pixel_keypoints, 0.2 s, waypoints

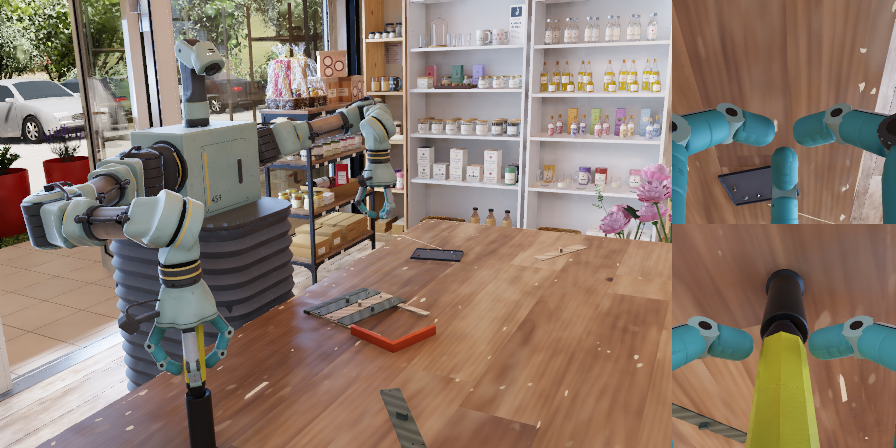R -211 225 966, 7 96 27, -25 -25 94, 40, tips 0 -30 133, 25 11 132, -22 16 132. L 117 -17 1718, 4 97 25, -100 2 6, 15, tips 0 15 132, 13 -8 133, -14 -8 133. Base. Camera 592, -3 -97 -25

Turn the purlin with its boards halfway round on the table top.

R349611500360742488357704511t500490509i510508509m488505509 L542423500536489500549489500 B500500500
